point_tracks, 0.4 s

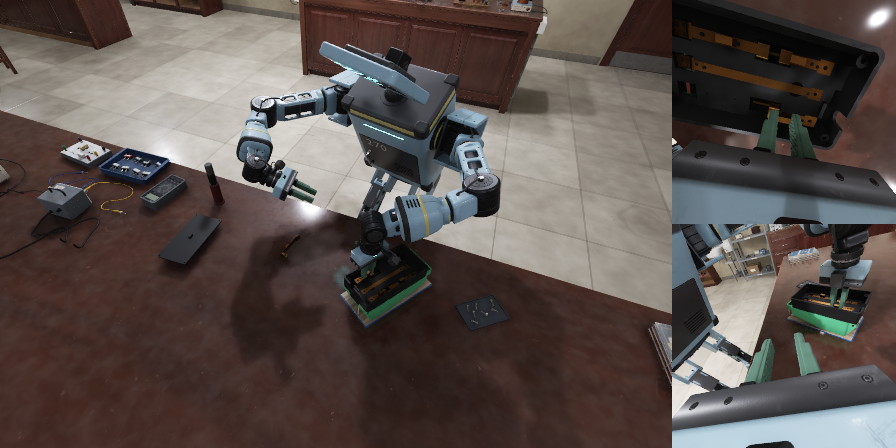R -83 -96 1157, 90 41 14, -21 70 -68, 30. L 101 152 1098, -1 69 72, -82 41 -40, 17. Base. Camera 1009, 1 -70 -72
0: (277.7, 179.3, 1.140)
1: (312.4, 190.0, 1.174)
2: (308.6, 199.5, 1.140)
10: (369.4, 246.5, 1.012)
11: (361.8, 273.3, 1.091)
12: (370.9, 267.9, 1.106)
base: (0.000, 0.000, 0.000)

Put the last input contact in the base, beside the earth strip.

0: (277.7, 179.3, 1.140)
1: (312.5, 190.0, 1.174)
2: (308.6, 199.5, 1.140)
10: (369.1, 248.9, 1.020)
11: (363.7, 274.1, 1.102)
12: (368.6, 271.2, 1.110)
